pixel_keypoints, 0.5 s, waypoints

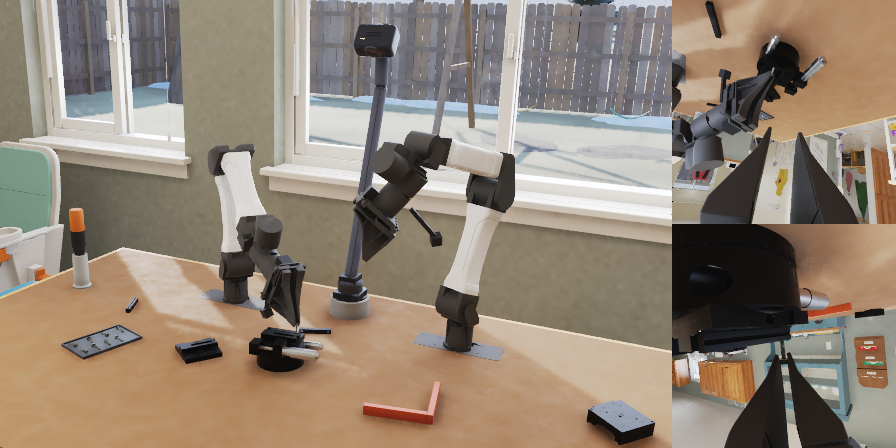R -90 211 1557, 51 61 -60, 80 -7 60, 8. L 65 62 1471, -67 71 24, -3 29 -96, 24. Camera 728, 2 -96 -28

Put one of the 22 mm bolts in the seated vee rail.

R433592501453648502462646500 L571481500531549500531538500
